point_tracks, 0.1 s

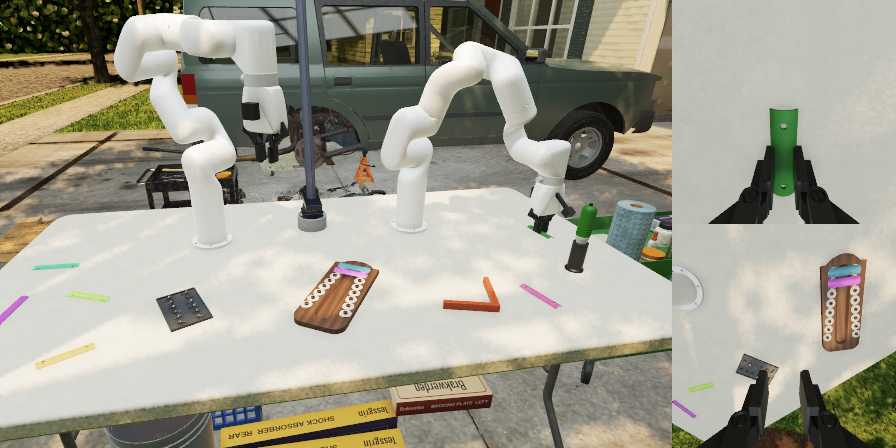R -166 -174 994, 1 92 40, 87 19 -46, 30. L 687 3 1386, 2 91 41, -95 14 -28, 17. Camera 1360, 0 -91 -41
0: (261.7, 98.5, 0.946)
1: (257.7, 149.1, 1.005)
2: (274.0, 151.4, 0.983)
10: (547.2, 190.1, 1.337)
11: (535.7, 224.8, 1.381)
12: (544.8, 223.2, 1.391)

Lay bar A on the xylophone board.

0: (263.4, 96.4, 0.953)
1: (260.4, 146.4, 1.016)
2: (274.5, 149.4, 0.988)
10: (543.4, 192.5, 1.326)
11: (531.5, 227.3, 1.370)
12: (540.2, 225.9, 1.381)
